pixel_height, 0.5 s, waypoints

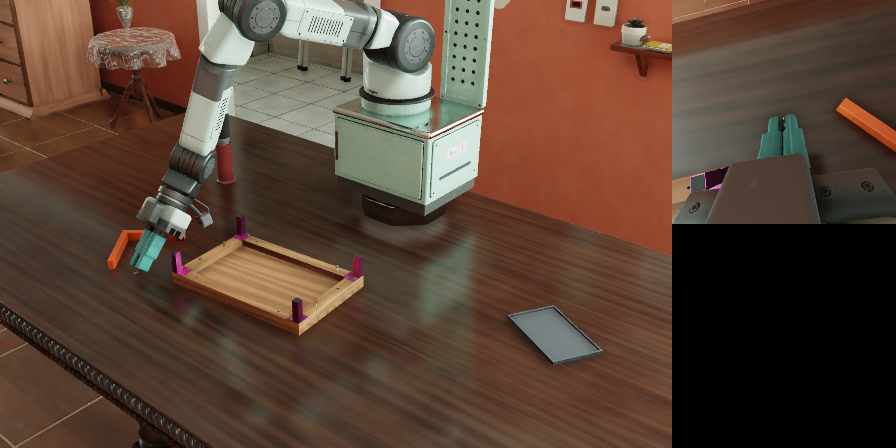R -383 784 1371, -44 74 -50, -75 1 66, 6. Camera 815, 0 46 89, 100 0 0

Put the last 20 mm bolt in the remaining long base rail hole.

R144244070482529480497
